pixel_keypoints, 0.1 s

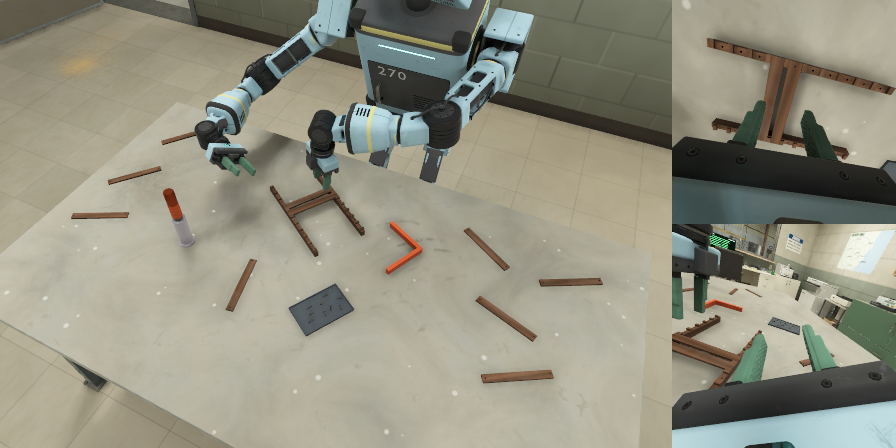R -266 -153 1379, 64 59 -50, -67 10 -74, 46. L -43 -132 1434, -4 61 80, 50 70 -51, 46. Base. Camera 1118, 0 -65 -76

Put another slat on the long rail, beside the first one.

R387388500417420500399420500 L489391499493445499483424499
